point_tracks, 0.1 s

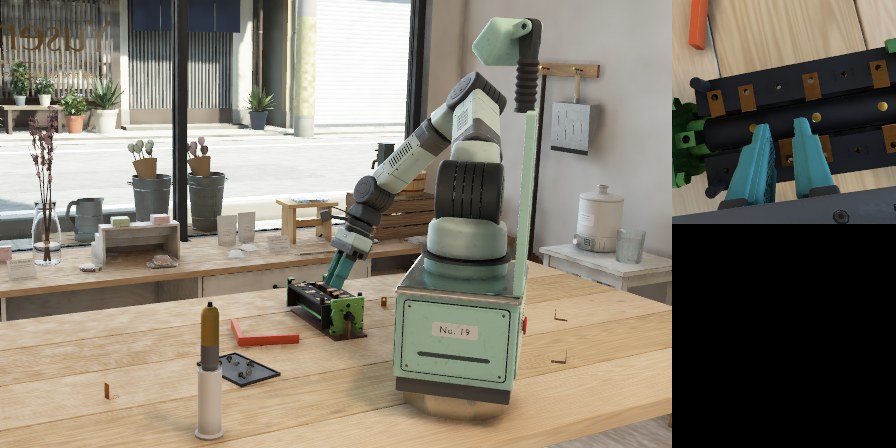R -5 134 2004, -42 91 -2, -45 -19 87, 19. Camera 623, 3 -98 -20
0: (354.6, 233.7, 2.006)
1: (336.8, 282.8, 1.987)
2: (329.3, 278.6, 2.021)

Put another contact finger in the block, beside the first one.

0: (343.9, 231.1, 1.991)
1: (335.1, 283.3, 1.985)
2: (327.6, 279.1, 2.019)
